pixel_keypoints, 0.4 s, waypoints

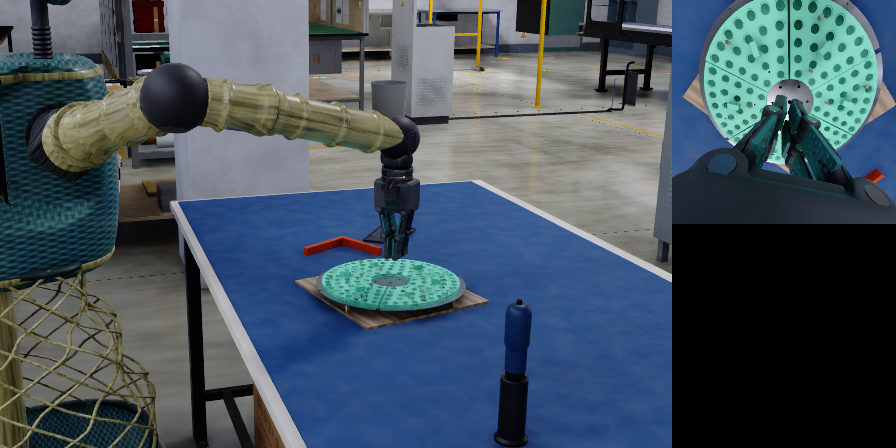R 123 51 1809, 0 96 29, -86 -15 50, 6. Base. Camera 646, 0 -96 -27

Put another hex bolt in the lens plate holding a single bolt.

R557466475559555474553551475 B500500500
